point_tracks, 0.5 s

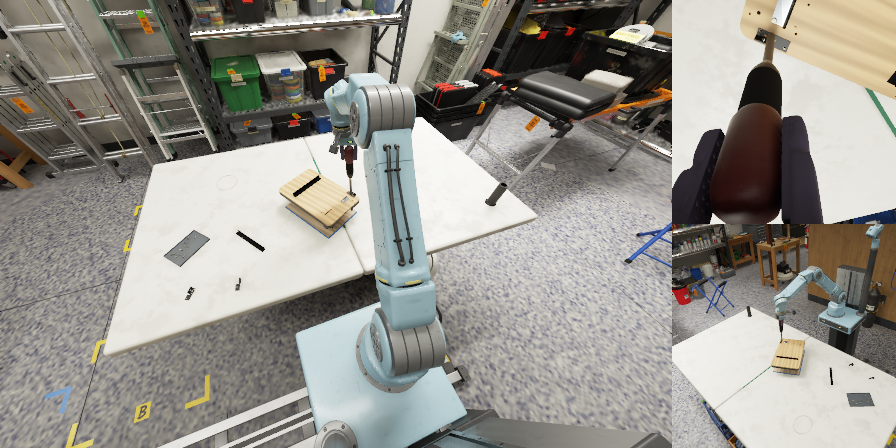R 31 -245 810, 9 63 77, -99 -3 14, 34. Base. Camera 773, 0 -62 -78
0: (341.3, 122.9, 0.718)
1: (350.9, 155.2, 0.807)
2: (336.1, 155.3, 0.814)
base: (0.000, 0.000, 0.000)

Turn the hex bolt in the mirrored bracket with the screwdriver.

0: (337.0, 123.2, 0.721)
1: (347.3, 155.2, 0.808)
2: (335.0, 155.7, 0.816)
